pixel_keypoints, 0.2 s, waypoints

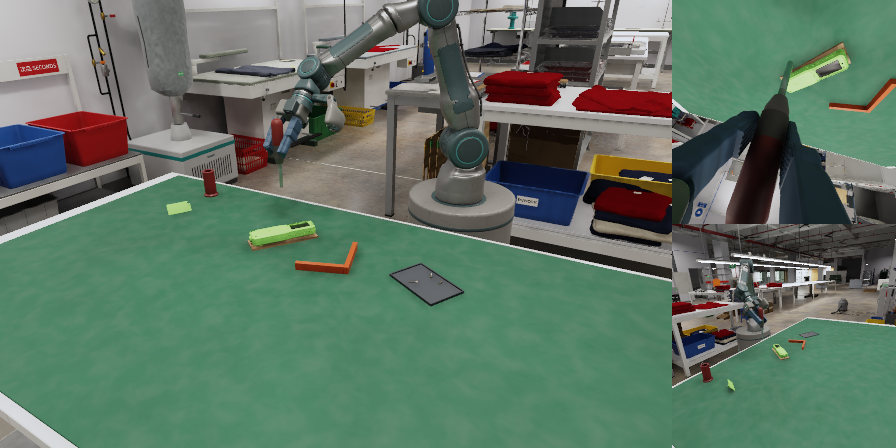R -150 -198 1273, -35 91 -24, 85 21 -48, 32. Base. Camera 588, -2 -90 -43

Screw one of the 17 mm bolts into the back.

R474338479454394471467397478
